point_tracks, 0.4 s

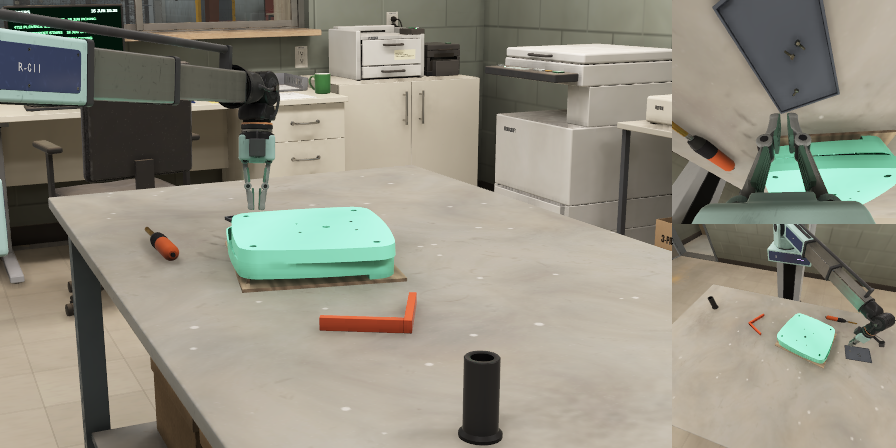R -160 -43 1964, -1 100 4, 99 1 11, 8. Base. Camera 473, -1 -97 -23
0: (255.8, 141.8, 1.959)
1: (248.3, 201.5, 1.962)
2: (262.5, 201.7, 1.965)
base: (0.000, 0.000, 0.000)

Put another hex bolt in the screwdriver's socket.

0: (262.4, 151.0, 1.974)
1: (254.7, 210.3, 1.979)
2: (268.9, 210.5, 1.976)
